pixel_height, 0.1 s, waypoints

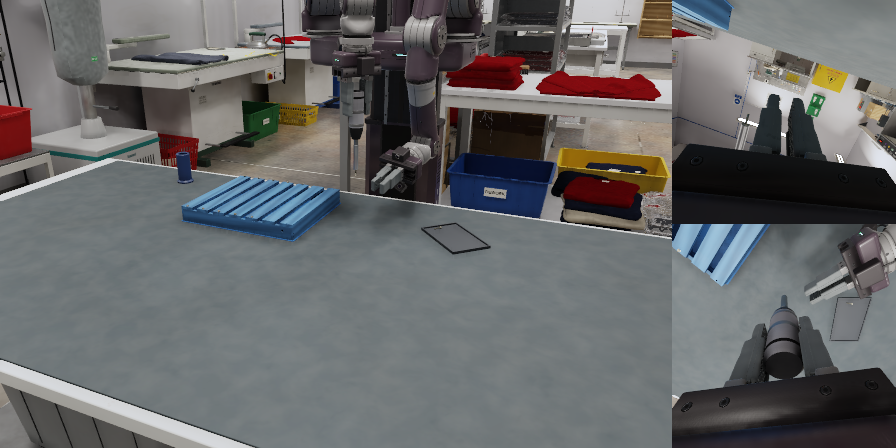R 44 242 1247, 0 100 1, 87 0 50, 33. L 101 422 1262, -58 23 -78, 82 13 -56, 12. Base. Camera 532, 0 38 92, 100 0 0

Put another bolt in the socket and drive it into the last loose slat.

R342104297501484500467 L385188101522489506500 B500500500
